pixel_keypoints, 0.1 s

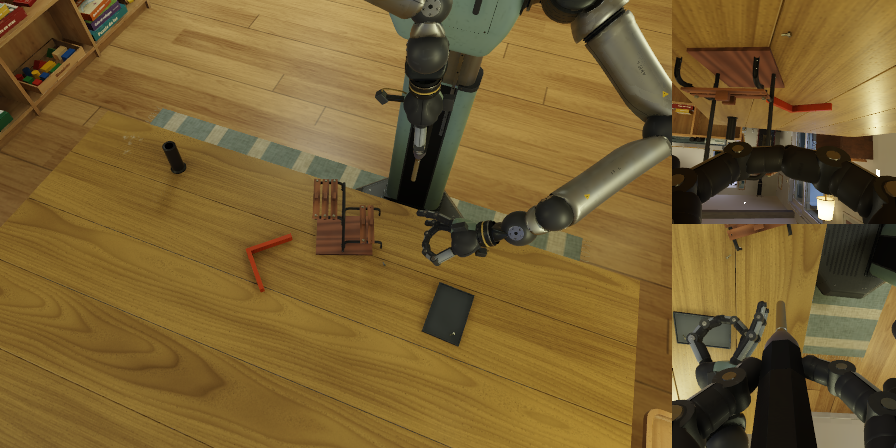R 184 -180 1016, 10 53 84, 19 -84 51, 22, tips 0 -22 144, 23 77 145, 0 18 145, -23 78 145. L 213 51 1152, -80 18 58, -19 83 -52, 0, tips 0 7 127, 23 -80 144, 0 -5 130, -23 -81 144. Base. Camera 1143, 0 -53 -85

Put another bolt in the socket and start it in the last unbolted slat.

R580314499577382503578369496t500519493m500469483r500501500 L628517499583538501583523504t500498499i500499499m500503498r500500500 B500500500
